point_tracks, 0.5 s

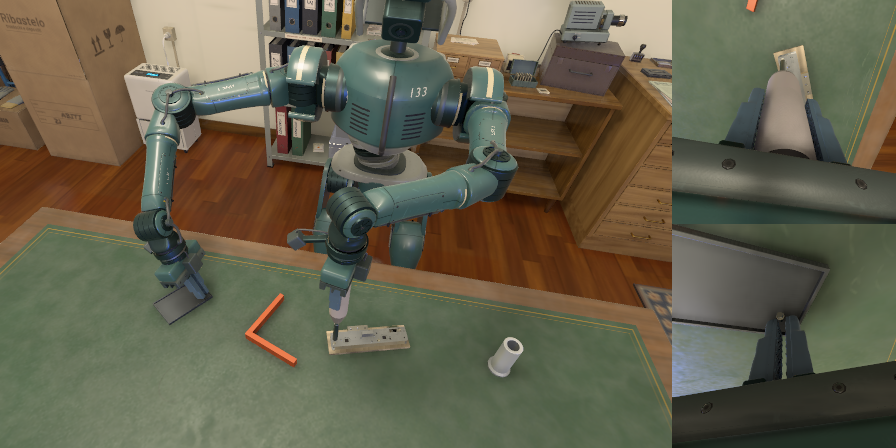R -325 163 940, 28 77 58, 27 -64 72, 6. L 6 131 733, -8 71 70, 34 -64 69, 37. Base. Camera 796, 6 -73 -68
0: (174.4, 254.6, 0.871)
1: (197.2, 294.7, 0.931)
2: (202.8, 286.5, 0.950)
10: (344.5, 250.4, 0.649)
11: (343.3, 281.6, 0.752)
12: (333.0, 304.9, 0.713)
base: (0.000, 0.000, 0.000)

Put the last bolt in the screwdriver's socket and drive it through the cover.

0: (174.6, 255.3, 0.873)
1: (196.9, 296.0, 0.931)
2: (203.4, 286.5, 0.952)
10: (344.6, 249.7, 0.648)
11: (342.5, 282.9, 0.748)
12: (334.0, 302.1, 0.715)
